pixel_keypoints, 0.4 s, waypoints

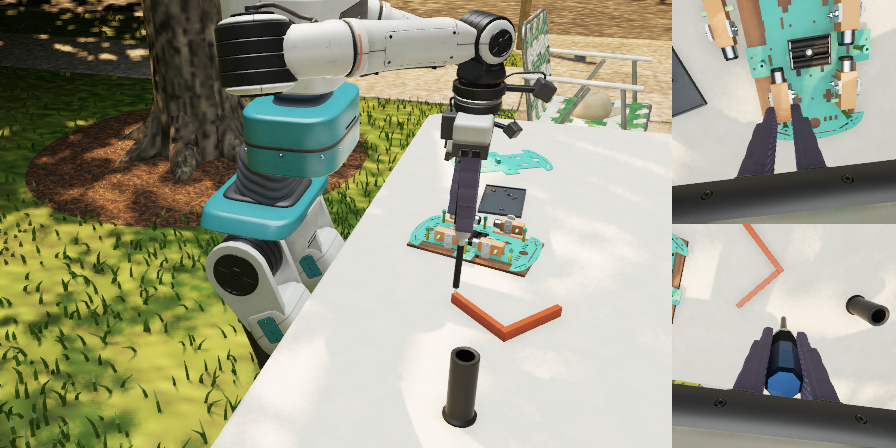R 191 -9 941, 1 88 47, -28 45 -85, 28. L 251 -36 1338, -8 88 47, -51 37 -78, 18. Base. Camera 658, -1 -88 -47

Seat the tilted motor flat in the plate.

R636373500630480495626497504 L629398503616479507620474498 B500500500
